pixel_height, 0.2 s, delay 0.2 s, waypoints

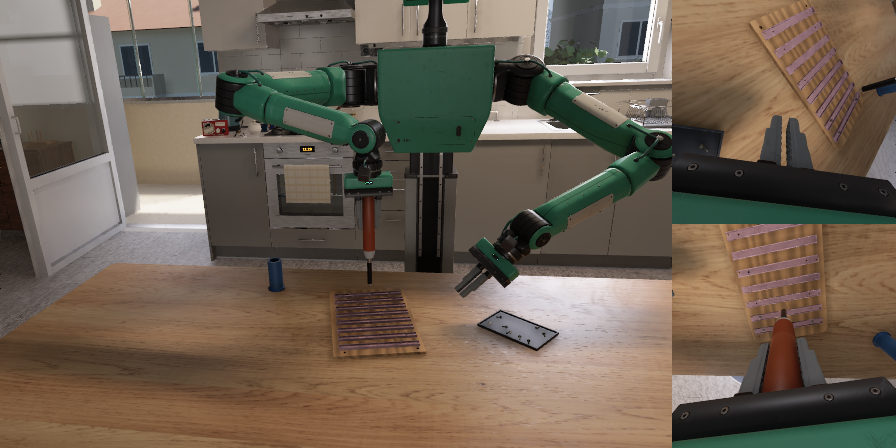R 63 378 1123, 0 100 1, -100 0 -4, 29. L 276 526 1047, -75 66 -9, -52 -50 69, 7. Base. Camera 606, -1 32 95, 100 4 0

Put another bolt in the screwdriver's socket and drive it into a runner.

R342232196500500499471 L471293075540455462502 B500500500
